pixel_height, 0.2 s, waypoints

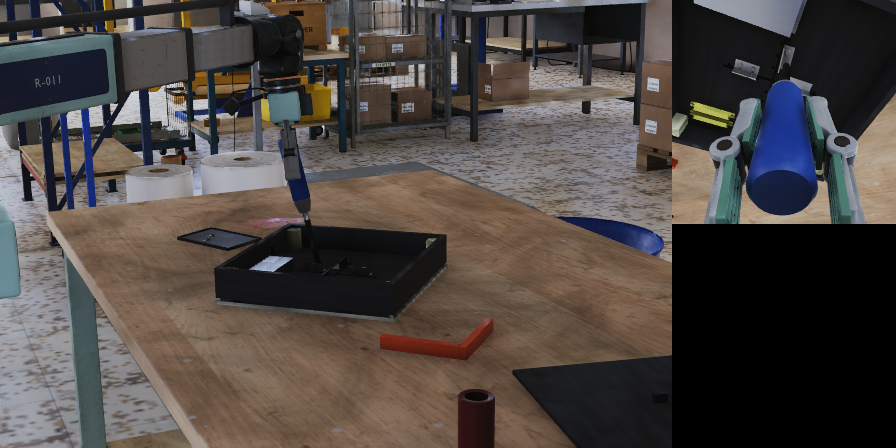R -84 384 1895, 8 99 -8, 0 8 100, 31. Base. Camera 583, -1 25 97, 100 2 0

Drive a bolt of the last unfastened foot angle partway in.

R291169199500499500490 B500501500
